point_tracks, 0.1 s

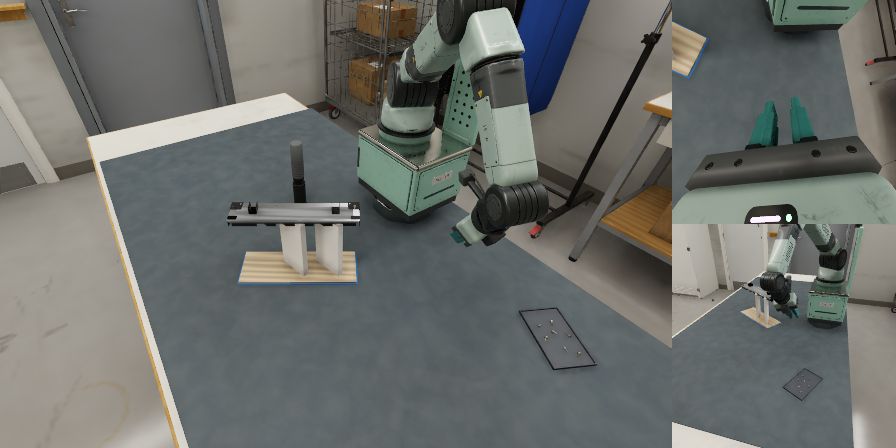R 280 18 808, -4 23 97, 81 -55 17, 22. Camera 1482, 0 -76 -65
0: (485.8, 218.0, 0.691)
1: (454.4, 236.7, 0.804)
2: (468.7, 226.1, 0.811)

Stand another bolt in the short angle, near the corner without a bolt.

0: (505.8, 224.7, 0.693)
1: (467.2, 248.5, 0.797)
2: (477.3, 235.6, 0.812)
